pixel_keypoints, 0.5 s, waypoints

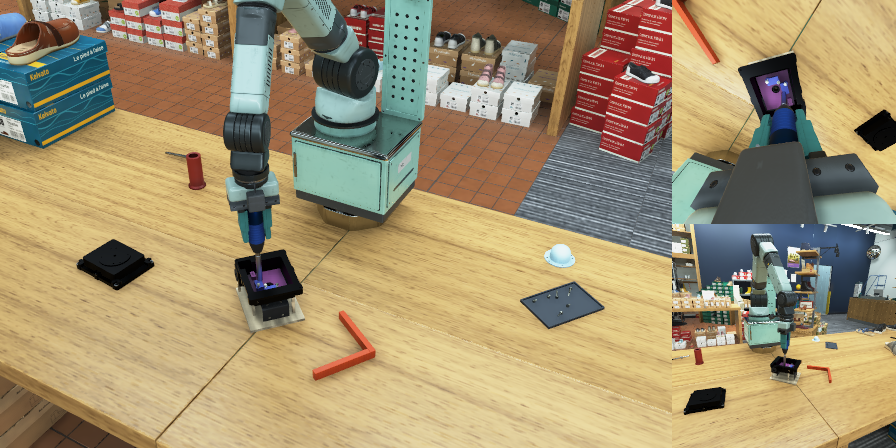R -159 17 1355, 0 82 57, -96 16 -22, 33. Camera 973, 0 -82 -57

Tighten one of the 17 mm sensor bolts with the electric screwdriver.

R415436502425512499415514504
